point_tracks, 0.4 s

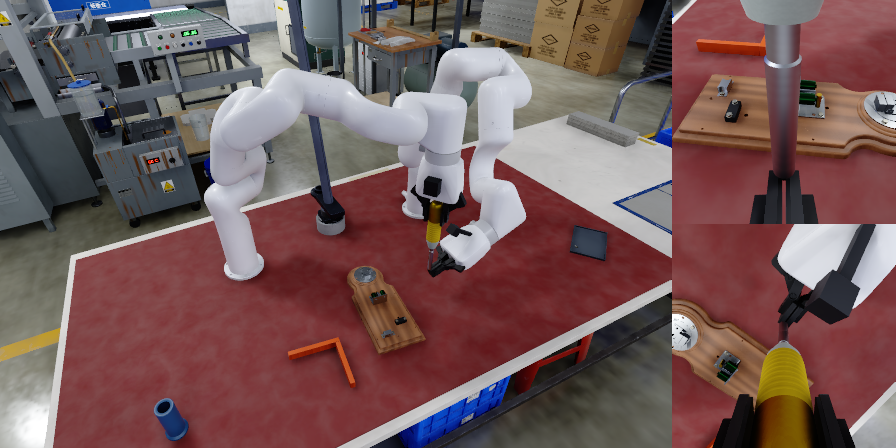R 242 -26 967, 6 79 60, 84 29 -46, 34. L 277 120 1093, -81 58 -4, -42 -53 74, 2. Camera 858, -6 -80 -60
0: (439.8, 168.7, 0.895)
1: (424.5, 209.0, 0.980)
2: (445.6, 215.2, 0.955)
10: (470.9, 241.3, 1.099)
11: (433.6, 264.5, 1.101)
12: (438.4, 269.4, 1.085)

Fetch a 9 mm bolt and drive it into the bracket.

0: (439.8, 168.3, 0.894)
1: (427.0, 209.4, 0.976)
2: (443.0, 214.1, 0.957)
10: (471.0, 241.7, 1.098)
11: (432.0, 263.2, 1.108)
12: (440.1, 271.3, 1.080)
